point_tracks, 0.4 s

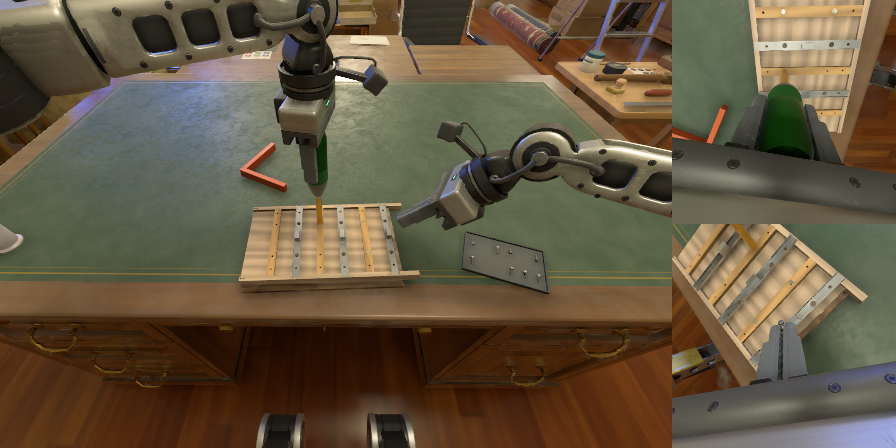R 122 -9 483, -61 37 70, 48 -53 70, 2. L -34 -93 449, 1 65 76, -20 75 -63, 38. Base. Head 0 50. Camera 459, 0 -64 -77
0: (471.7, 185.0, 0.398)
1: (403.9, 220.9, 0.475)
2: (407.6, 214.4, 0.490)
10: (307.9, 89.8, 0.358)
11: (309.1, 176.6, 0.431)
12: (318.2, 154.6, 0.468)
base: (0.000, 0.000, 0.000)
head: (-0.002, 0.872)

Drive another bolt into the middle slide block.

0: (444.9, 181.5, 0.410)
1: (379.2, 218.6, 0.475)
2: (380.5, 211.1, 0.489)
10: (308.1, 93.7, 0.362)
11: (312.4, 171.5, 0.447)
12: (315.5, 163.9, 0.460)
